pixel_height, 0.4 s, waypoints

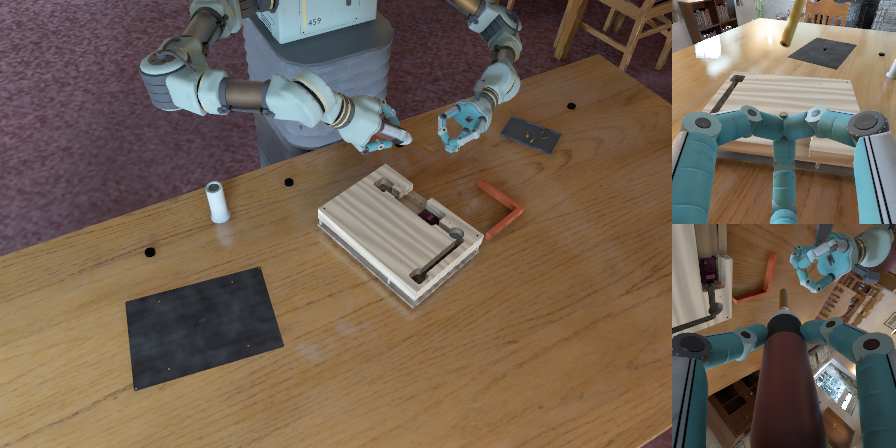R 124 701 810, 70 62 35, 60 -78 19, 26, tips 0 -22 145, 21 11 146, -14 9 143. L 266 826 921, -62 17 -77, -72 -49 48, 0, tips 0 8 133, 7 -4 133, -7 -4 133. Base. Camera 1002, 1 77 64, 100 -1 0

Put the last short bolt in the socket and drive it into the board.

R392134300501500498485t498523488i470482479m525485481 L444144180496499503501t500497497i495503497m505502497 B500500500
